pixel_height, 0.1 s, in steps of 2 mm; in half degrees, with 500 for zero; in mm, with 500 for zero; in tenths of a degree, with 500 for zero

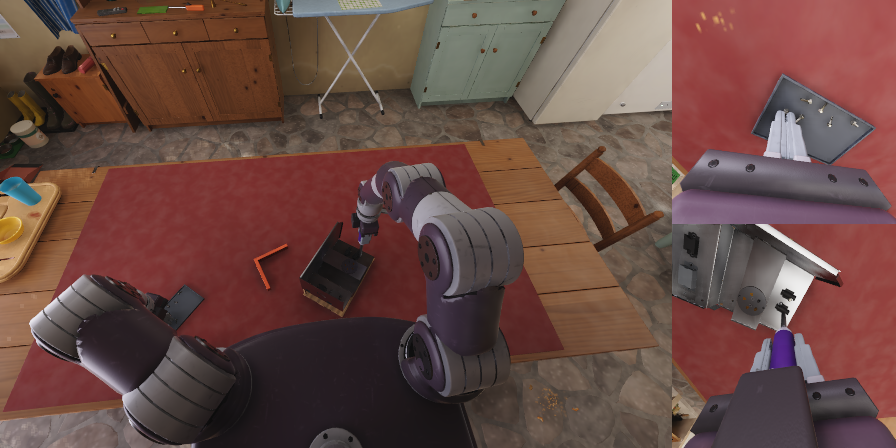R 92 812 473, -1 100 0, -13 0 99, 31. L -551 965 242, 7 100 -2, 24 0 97, 2. Base. Camera 1741, 0 84 54, 100 0 0

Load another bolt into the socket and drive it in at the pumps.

R363234464500500499490 L166319388500500500498 B500500500
